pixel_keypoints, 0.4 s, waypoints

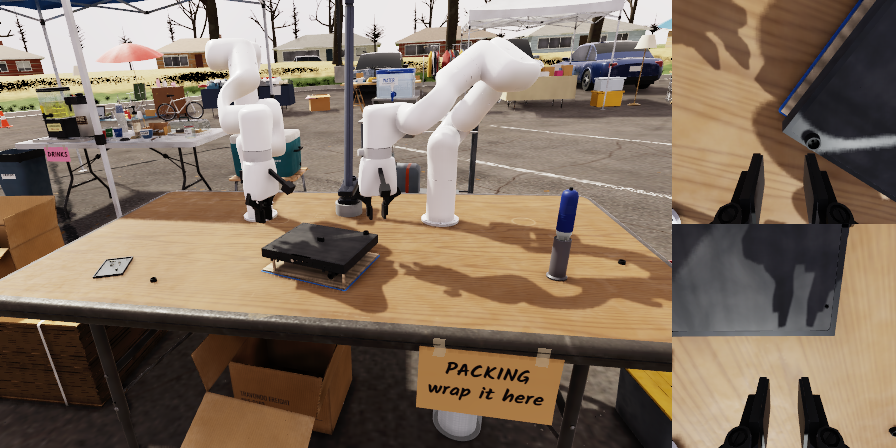R -202 -32 1144, 3 93 36, -48 33 -81, 22. L 115 -40 1150, 3 93 36, -99 7 -10, 31. Camera 524, -5 -93 -36

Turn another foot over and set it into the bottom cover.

R423419500432478500422485500 L575403494567467493581464497
